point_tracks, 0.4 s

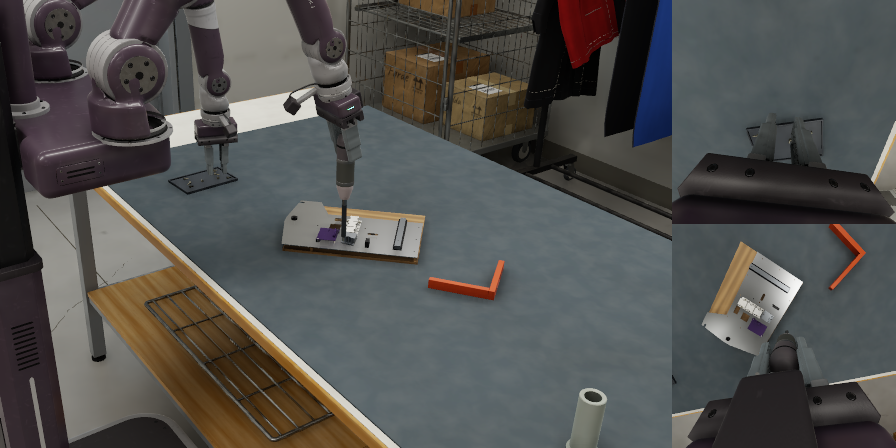R 23 -145 1593, 20 81 56, 54 38 -75, 36. L -290 -136 1984, -5 87 49, -94 13 -31, 24. Base. Camera 845, 2 -89 -45
0: (334.6, 94.3, 1.526)
1: (339.3, 144.7, 1.614)
2: (354.9, 153.7, 1.572)
10: (214.7, 121.1, 1.925)
11: (207.0, 168.0, 1.977)
12: (224.7, 166.1, 1.991)
base: (0.000, 0.000, 0.000)

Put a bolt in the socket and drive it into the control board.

0: (334.4, 93.8, 1.526)
1: (340.5, 145.0, 1.610)
2: (353.5, 152.5, 1.575)
10: (214.8, 121.1, 1.925)
11: (207.1, 167.9, 1.977)
12: (224.8, 166.1, 1.991)
base: (0.002, 0.080, -0.002)
